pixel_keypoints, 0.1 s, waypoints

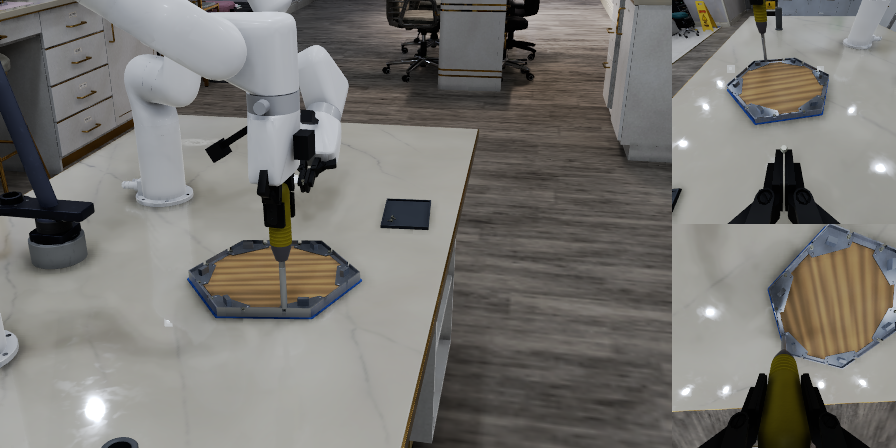R -85 -26 1163, 2 92 39, 29 -38 88, 34. L -59 -90 1554, -19 81 -56, -97 -8 22, 2. Camera 620, -2 -92 -39

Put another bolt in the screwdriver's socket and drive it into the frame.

R438361502440480514445473489 L482365500467431499474432500
